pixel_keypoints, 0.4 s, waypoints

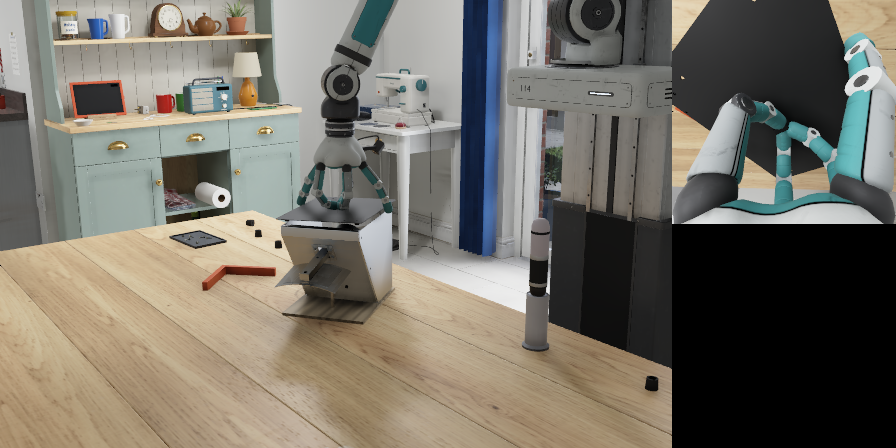R 7 -32 1630, 0 97 24, -33 23 -92, 6, tips 0 -10 132, 94 -30 143, 6 9 132, -7 10 133, -96 -30 142. Base. Camera 571, -2 -97 -24

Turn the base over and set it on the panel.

R503389501504475499500478502t500510491i495501502m494493492r503489491l506502503 B500500500
